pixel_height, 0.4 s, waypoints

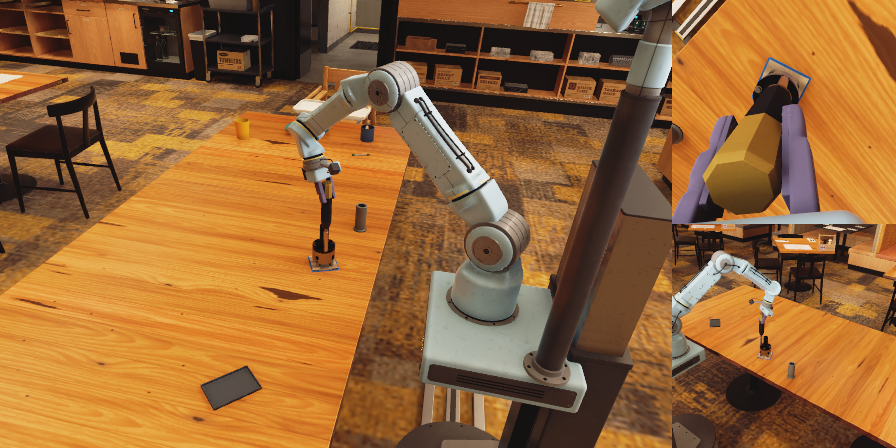R -7 632 1258, 28 93 -25, -66 0 -75, 30. Base. Camera 881, 2 49 87, 100 -4 0

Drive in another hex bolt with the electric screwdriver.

R318190271501500502491 B500500500
